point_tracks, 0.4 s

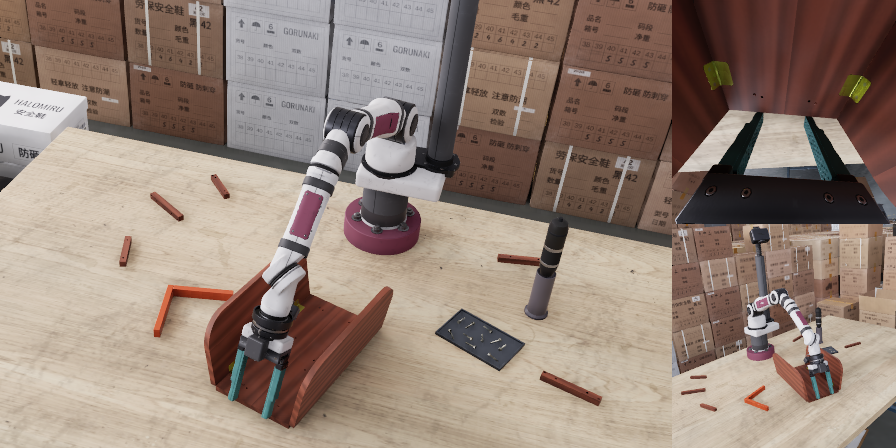R -148 308 1549, -25 92 29, 85 36 -39, 60. Camera 1195, 7 -80 -59
0: (265.7, 339.6, 1.515)
1: (231.0, 391.1, 1.565)
2: (268.6, 411.1, 1.534)

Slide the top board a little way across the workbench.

0: (263.4, 339.1, 1.505)
1: (229.6, 390.2, 1.558)
2: (267.3, 410.3, 1.527)
